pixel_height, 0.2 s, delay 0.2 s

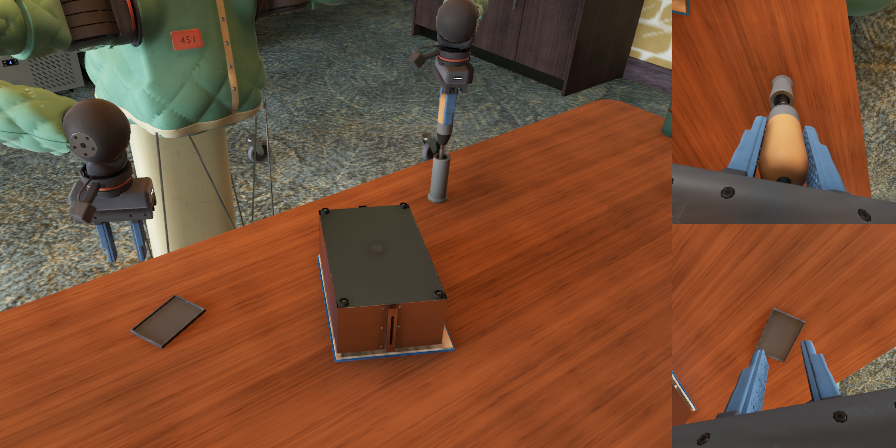R -325 581 768, 0 100 1, -99 0 -10, 34. L 244 575 1265, -1 100 0, -7 0 100, 35. Camera 791, 0 57 82, 100 0 0

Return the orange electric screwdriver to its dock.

R126251210500500500500 L444125188500500500490
